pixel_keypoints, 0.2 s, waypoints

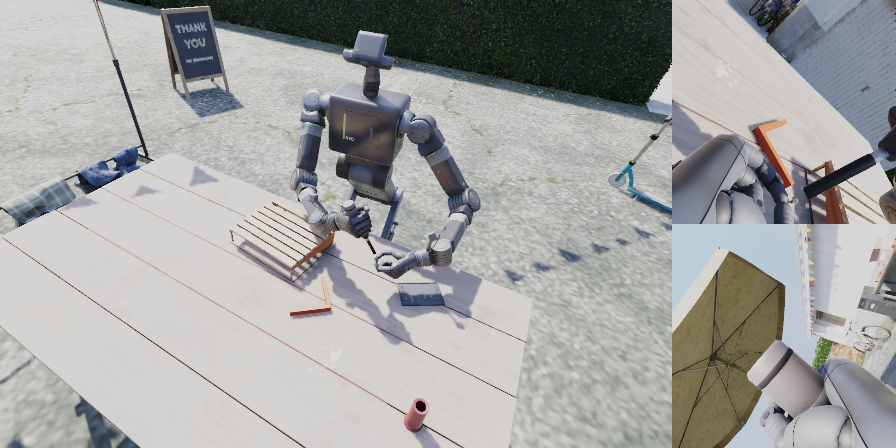R 116 -41 1040, 88 -40 -26, -1 53 -85, 0, tips 36 64 103, 19 35 72, 6 34 73, -9 29 69, -21 28 68. L 129 112 1174, -87 -25 43, 47 -71 53, 0, tips 18 -41 105, 19 -54 107, 7 -45 63, -10 -43 56, -22 -42 51. Base. Camera 948, 5 -76 -65

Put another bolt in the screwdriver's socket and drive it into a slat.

R502501499537476500538481500t498510493i502510482m500507480r499514482l500512481 L571562495t500496498i501505497m500500500r500500500l501501501 B500500500
